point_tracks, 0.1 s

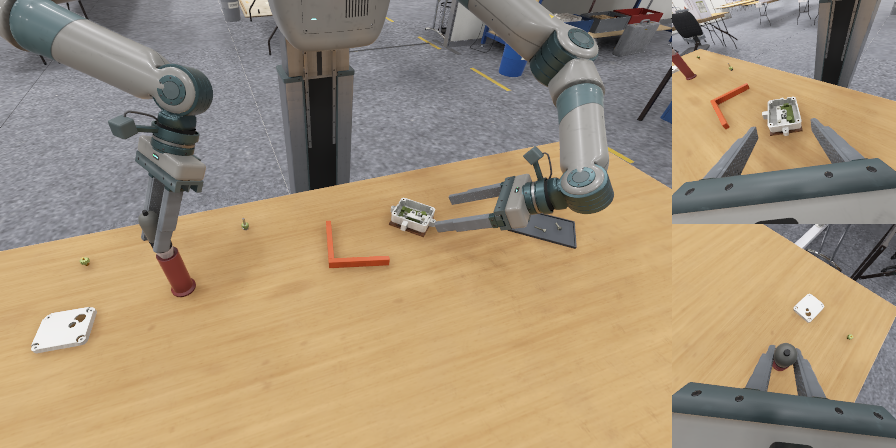R -318 27 611, -33 89 33, -74 -46 49, 33. L 257 -27 790, -72 14 68, 49 -59 64, 98. Base. Camera 589, 0 -73 -69
0: (166.6, 174.7, 0.572)
1: (162.3, 245.4, 0.598)
2: (147.6, 231.1, 0.624)
10: (503.1, 201.9, 0.708)
11: (454.9, 197.1, 0.828)
12: (440.0, 226.7, 0.752)
base: (0.000, 0.000, 0.000)

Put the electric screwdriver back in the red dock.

0: (167.8, 176.9, 0.575)
1: (158.8, 242.6, 0.609)
2: (153.2, 237.2, 0.619)
10: (503.1, 201.9, 0.708)
11: (454.9, 197.1, 0.828)
12: (440.1, 226.7, 0.752)
